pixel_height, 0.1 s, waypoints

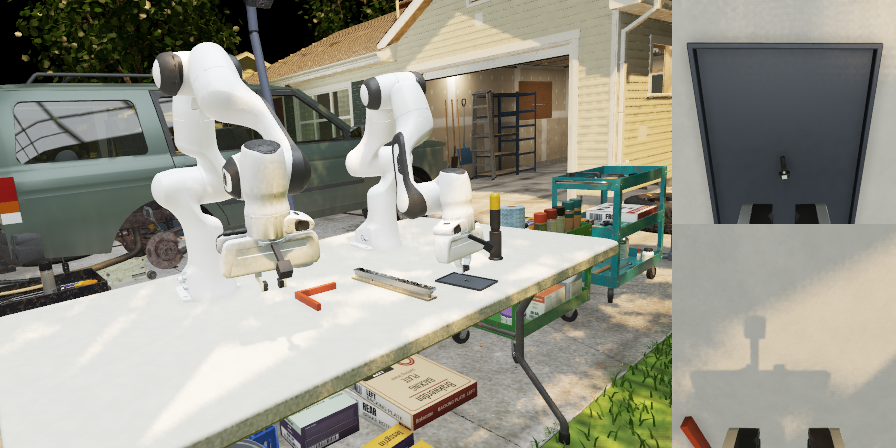R -151 287 922, -5 99 12, -92 1 -39, 24. L 338 405 1313, 6 100 -7, -73 0 -68, 11. Camera 447, -1 19 98, 100 8 0

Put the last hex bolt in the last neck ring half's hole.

R272282160 L462272027500484500500
